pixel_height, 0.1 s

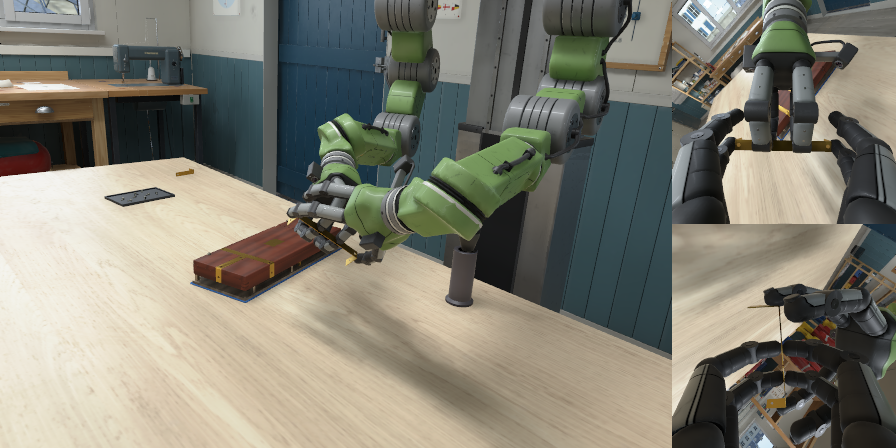R 1 281 762, -7 42 -90, 61 -70 -37, 0, tips 18 -9 130, 18 6 130, -18 8 130, -18 -8 130. L 9 266 779, -53 40 75, 77 60 22, 96, tips 19 58 149, 18 -54 149, -18 -65 148, -18 64 147. Base. Camera 423, 1 32 95, 100 -5 0

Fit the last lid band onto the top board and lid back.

R327238143500500500510t500494500i500507500m500506500r500493500 L333225158t500500500i500500500m500509502r500490502 B500500500
